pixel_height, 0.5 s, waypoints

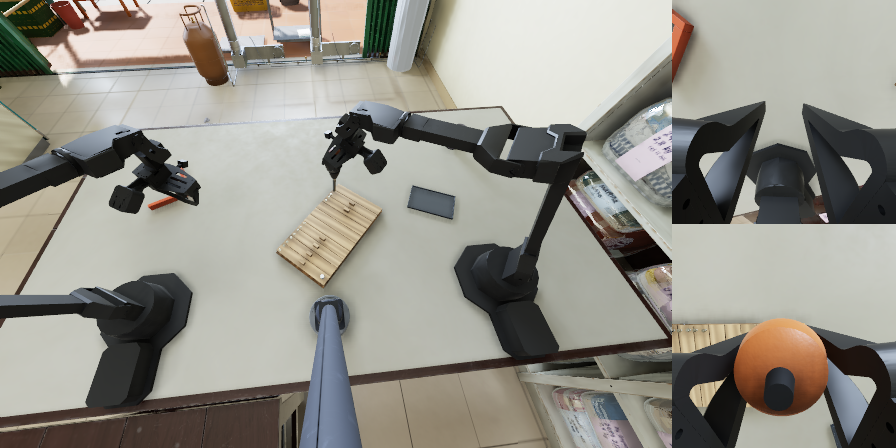R -5 509 491, -28 94 19, 55 0 83, 38. L -385 502 360, 0 100 1, 92 1 -39, 34. Head -6 60. Camera 652, 0 87 50, 100 0 0

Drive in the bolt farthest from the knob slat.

R333165139499500498495 L188200149500500500499
